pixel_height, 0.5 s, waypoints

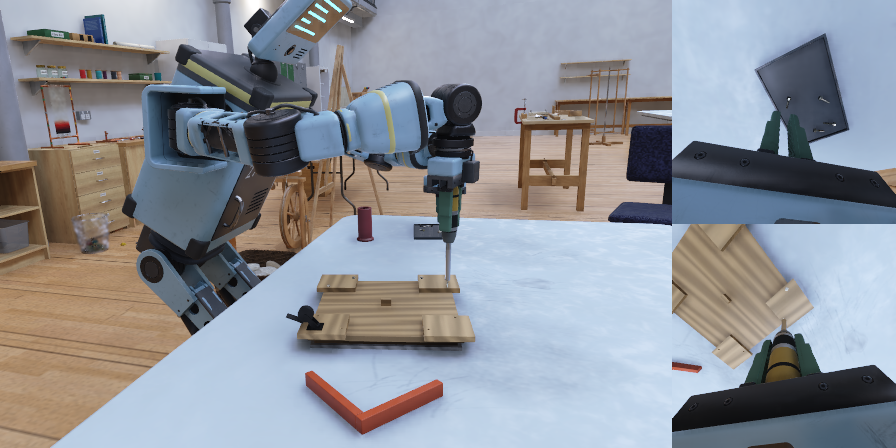R 197 227 888, -3 100 2, 55 0 84, 30. L 292 344 1386, 0 100 0, -69 0 72, 12. Base. Camera 385, -1 24 97, 100 4 0

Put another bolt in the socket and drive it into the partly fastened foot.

R449222156500500500471 L443218041 B500500500
